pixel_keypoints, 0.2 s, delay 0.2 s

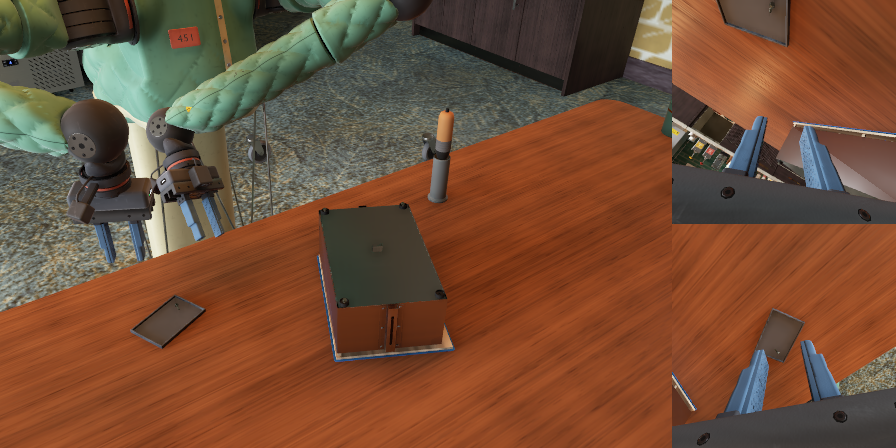R -328 44 960, 0 82 58, -99 6 -8, 34. L -235 13 1136, 38 91 -15, 64 -14 76, 34. Camera 791, 0 -82 -57

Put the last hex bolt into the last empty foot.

R274443500 L316480517352557500325570512
